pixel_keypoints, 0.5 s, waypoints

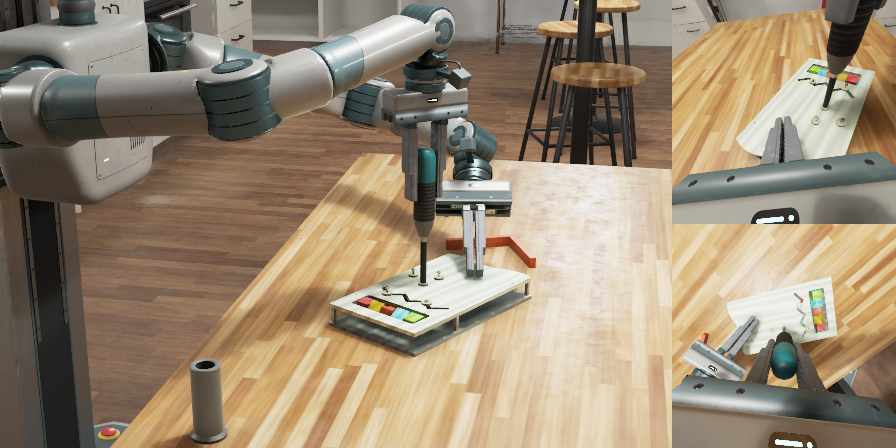R 140 -53 1787, 1 95 32, -90 14 -40, 35. L 231 73 1859, -5 83 -56, -100 -1 7, 4. Base. Camera 720, -1 -95 -32

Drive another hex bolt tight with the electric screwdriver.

R599310504603419501592421508 L635478500628567501645567501 B500500500
